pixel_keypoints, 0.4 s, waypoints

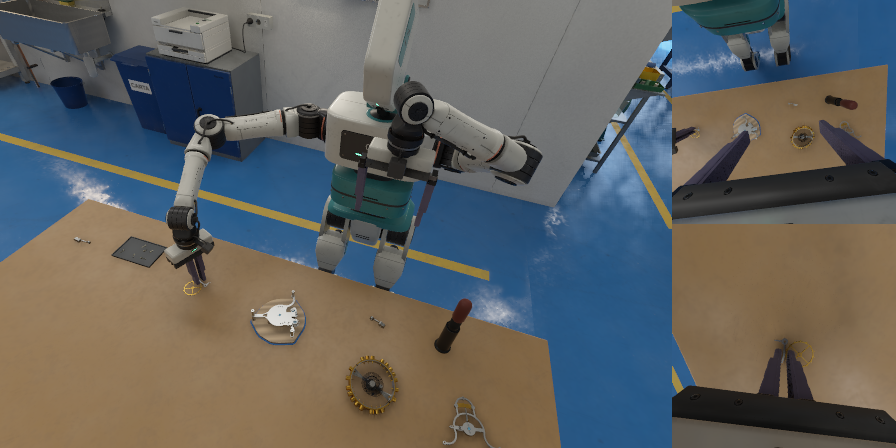R -437 173 1135, -7 73 68, -65 48 -59, 11. L 119 -29 813, -8 73 68, 95 27 -18, 128. Base. Camera 954, 7 -73 -68

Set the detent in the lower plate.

R356544505368577505359585505
